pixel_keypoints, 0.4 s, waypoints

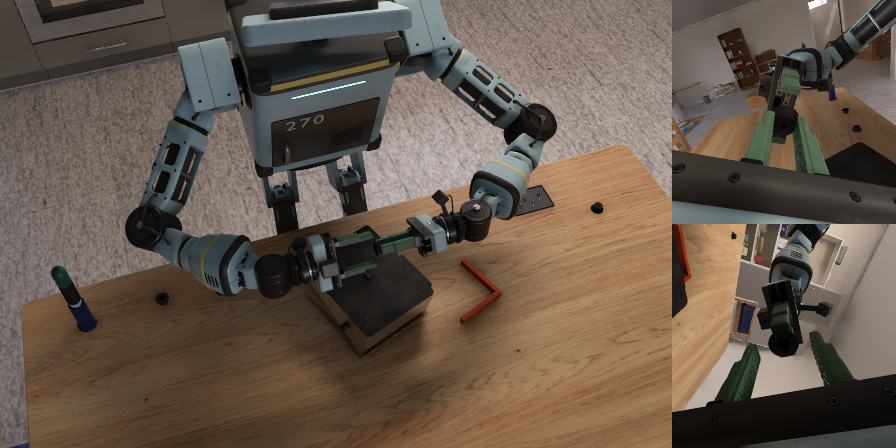R 69 55 1533, 95 -25 17, -17 -91 -38, 56. L 101 47 1539, -95 26 -17, -25 -34 91, 22. Base. Camera 2300, -2 -62 -79

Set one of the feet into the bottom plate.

R484557502541559502536511502 L599509500546529493548534507
